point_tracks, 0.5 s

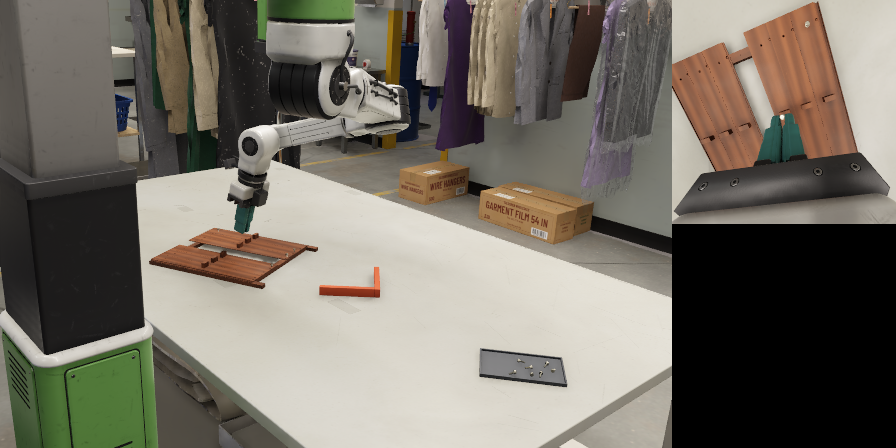R -232 6 1783, -23 87 43, 56 -24 79, 6. Base. Camera 644, 3 -95 -32
0: (249.7, 181.9, 1.731)
1: (237.6, 226.8, 1.773)
2: (244.6, 224.2, 1.793)
base: (0.000, 0.000, 0.000)

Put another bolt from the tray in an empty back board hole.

0: (230.2, 179.2, 1.825)
1: (218.2, 223.2, 1.855)
2: (220.2, 220.9, 1.874)
